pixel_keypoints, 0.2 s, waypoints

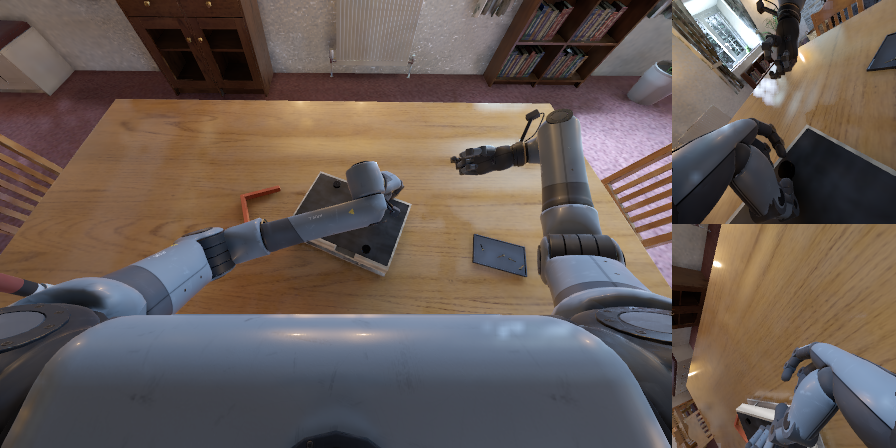R 354 -195 676, -100 0 0, 0 13 99, 18, tips 17 23 107, 26 70 109, 6 44 75, -13 40 66. L 148 -68 694, 2 44 90, -67 67 -32, 16, tips 17 -24 108, 26 -69 109, 6 -44 75, -13 -41 66. Base. Head 0 62. Camera 649, 0 -47 -88

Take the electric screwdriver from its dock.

R658401500620398507615404494t500500500i500500500m500500499r500500500 L556425490544471489553456494t500500501i500500501m500500500r500500499 B500500500
